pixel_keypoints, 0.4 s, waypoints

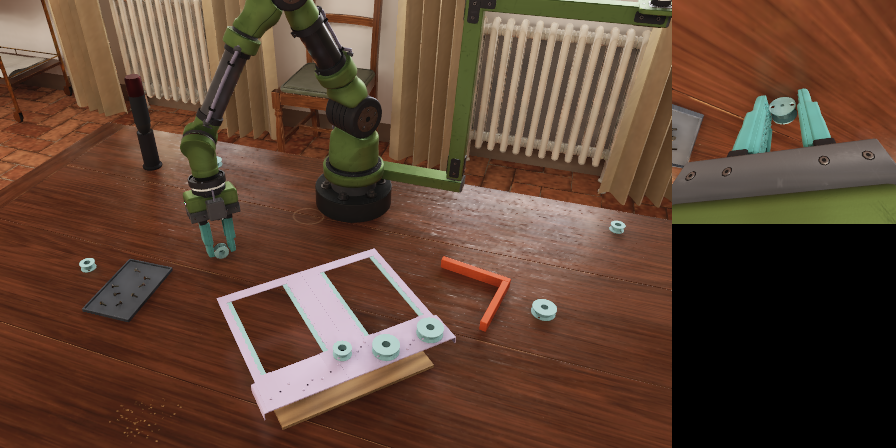R -229 44 1141, 9 89 45, 91 -26 33, 32. Camera 1478, -1 -81 -58

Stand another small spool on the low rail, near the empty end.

R382476456373540493398530493
